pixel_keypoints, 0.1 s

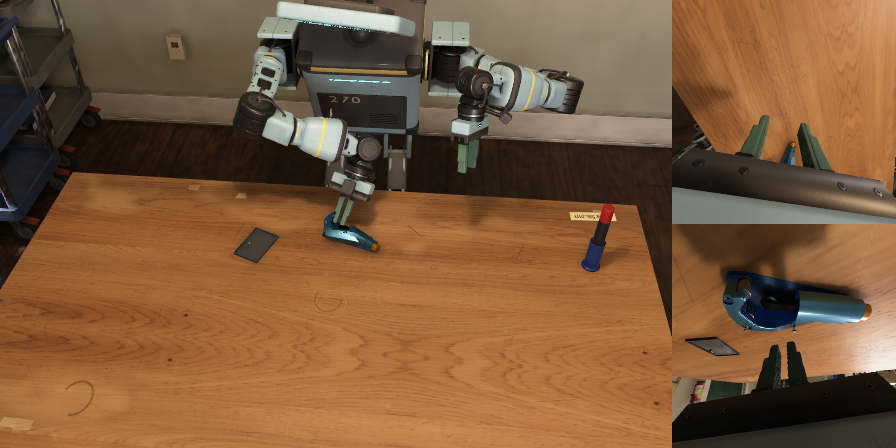R 12 -12 1926, -33 93 16, 90 36 -23, 10. L 329 -147 1770, -1 92 39, -61 31 -73, 40. Base. Camera 2157, -3 -72 -69

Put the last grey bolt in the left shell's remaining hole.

R507427495486485493497491498 L633341500
